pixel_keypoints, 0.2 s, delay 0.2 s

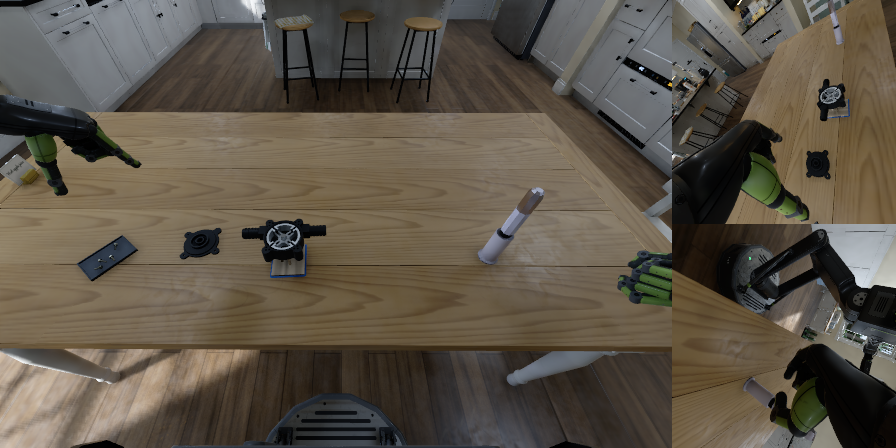R 531 83 506, -44 -20 88, -70 69 -19, 10, tips 18 29 106, 18 65 108, 6 43 74, -10 41 66, -21 39 59. L -401 -85 463, -1 64 77, -76 49 -42, 69, tips 15 11 123, 15 -100 125, 6 -44 74, -10 -40 66, -21 -39 60. Base. Head 0 50. Camera 590, 0 -64 -77

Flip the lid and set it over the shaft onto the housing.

R876607500t500500500i500500500m500500499r500500500l500500500 L207321497244435511283413485t500477491i500518489m500500499r500500500l500500500 B500500500
